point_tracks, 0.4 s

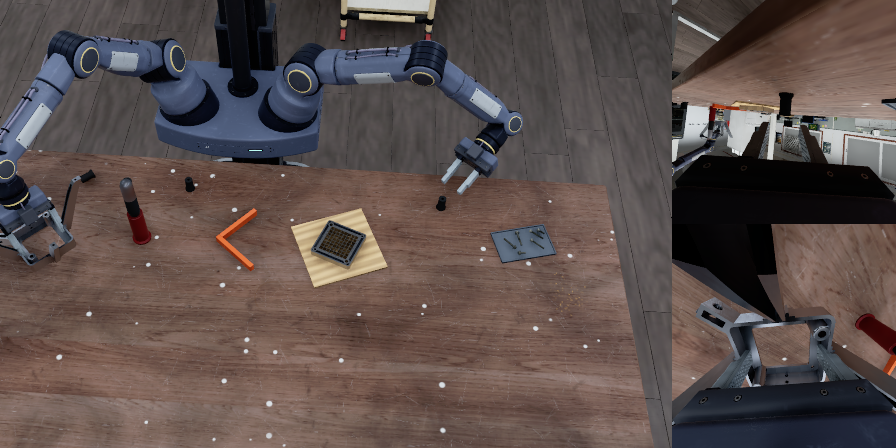R -696 34 1835, 19 72 67, 75 -55 37, 92. L 312 -105 2066, -65 76 -10, 72 57 -39, 42. Base. Camera 1661, 2 -59 -81
0: (16.3, 199.9, 1.754)
1: (18.4, 250.8, 1.814)
2: (60.8, 224.5, 1.856)
10: (480.9, 149.5, 2.078)
11: (461.7, 189.7, 2.053)
12: (443.3, 176.9, 2.078)
base: (0.000, 0.000, 0.000)

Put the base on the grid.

0: (52.8, 197.4, 1.722)
1: (54.9, 250.9, 1.780)
2: (97.6, 218.9, 1.829)
10: (480.9, 149.5, 2.078)
11: (461.7, 189.6, 2.054)
12: (443.4, 176.8, 2.078)
